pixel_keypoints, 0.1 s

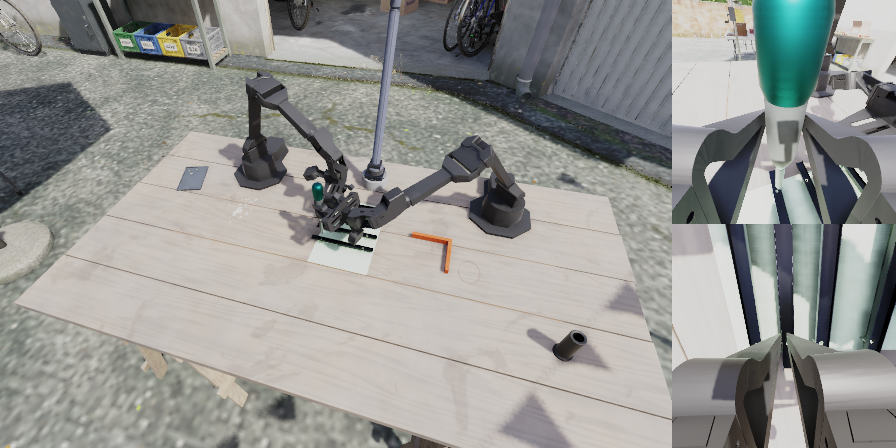R 9 -78 1263, 7 65 75, -29 74 -61, 5. L -53 -60 1079, -76 -23 60, 60 -60 53, 29. Camera 1683, -3 -68 -73

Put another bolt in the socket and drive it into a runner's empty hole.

R499430504503464505500474499 L512482500486464498478475502
